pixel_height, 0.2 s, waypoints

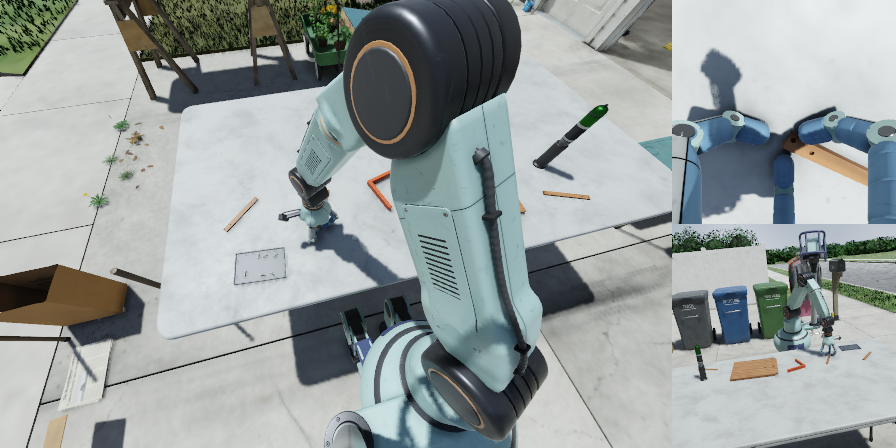R -60 648 331, -1 100 0, 20 1 98, 28, tips 0 -22 132, 19 11 132, -19 11 133. Base. Head -14 62. Camera 650, 0 88 47, 100 0 0

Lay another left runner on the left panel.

R317227001500500500491t500505500i497498500m503498500 E499499
